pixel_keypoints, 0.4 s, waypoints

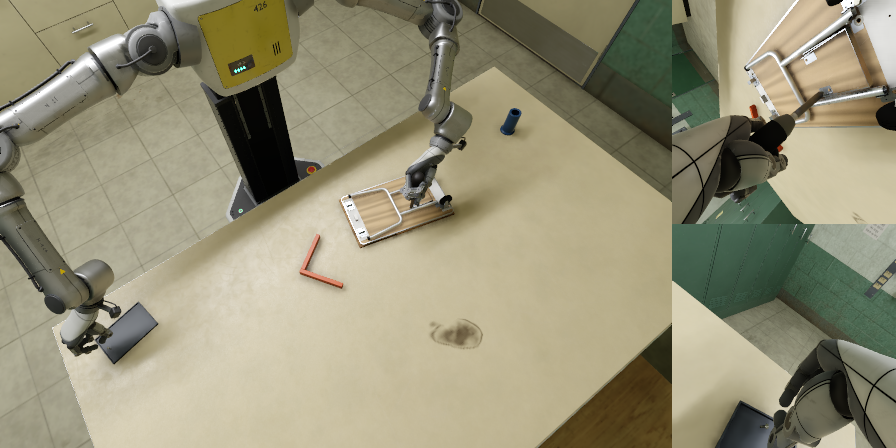R -623 316 1091, 7 55 83, -72 60 -34, 0, tips 18 40 122, 19 62 124, 7 47 80, -11 43 71. L 250 -59 1149, 8 98 -17, 86 -16 -48, 0, tips 25 -81 121, 25 -85 104, 5 -58 90, -12 -46 82. Base. Camera 1894, -5 -47 -88

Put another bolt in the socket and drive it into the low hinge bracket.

R237654500t500500500i500499499m500500500r500500500 L584406501592466501585468501t503485488i500507499m500501497r500499497
